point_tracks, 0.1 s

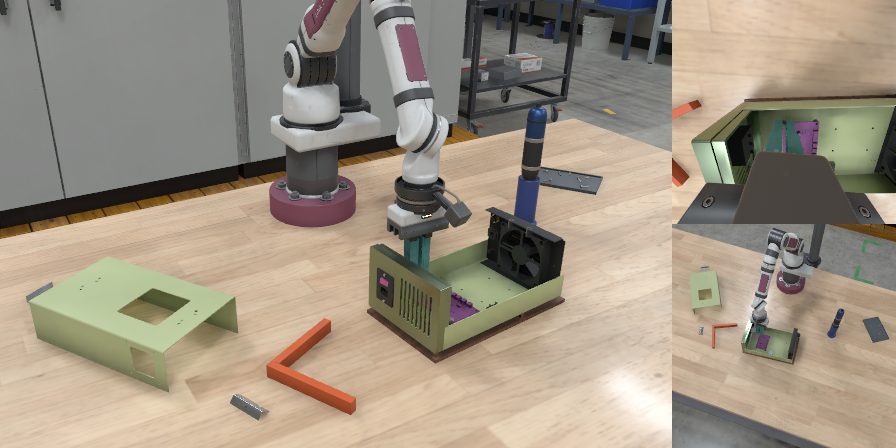R 118 97 1040, 1 91 42, 88 -21 42, 5. Camera 583, 0 -90 -44
0: (417.4, 214.5, 0.989)
1: (407.3, 289.9, 1.035)
2: (421.1, 285.8, 1.045)

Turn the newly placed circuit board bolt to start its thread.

0: (418.2, 213.7, 0.987)
1: (409.3, 289.2, 1.033)
2: (420.9, 286.2, 1.041)
